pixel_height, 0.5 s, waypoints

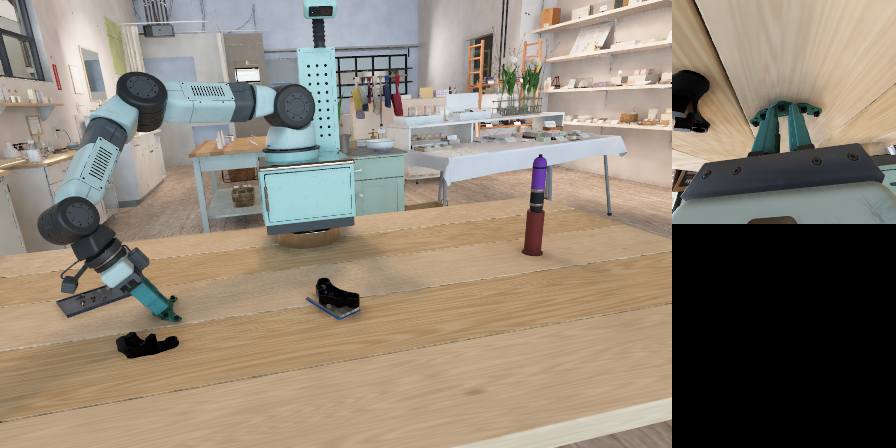R -376 370 726, 45 86 22, -43 0 90, 17. Camera 392, -2 29 96, 100 6 0

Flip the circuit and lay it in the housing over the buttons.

R157303022500500501493
